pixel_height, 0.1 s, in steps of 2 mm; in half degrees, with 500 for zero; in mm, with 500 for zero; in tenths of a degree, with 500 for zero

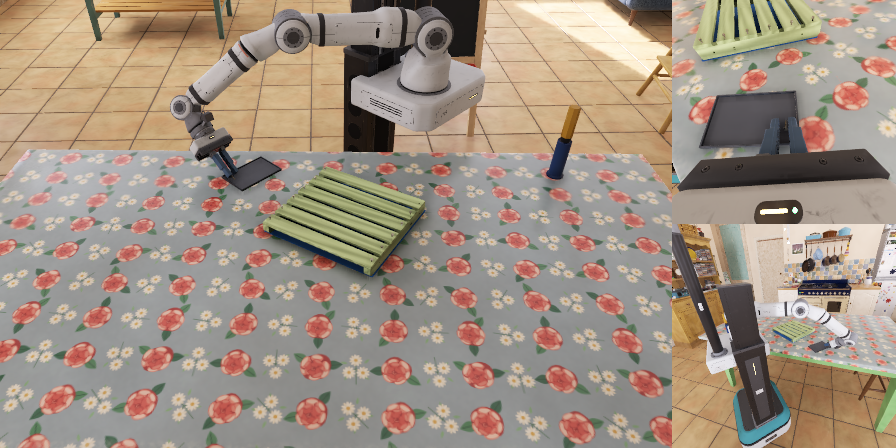R -303 890 1309, 58 62 -52, -67 0 -74, 12. Base. Camera 1672, 0 64 77, 100 0 0

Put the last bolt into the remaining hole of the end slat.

R229169393 B500500500
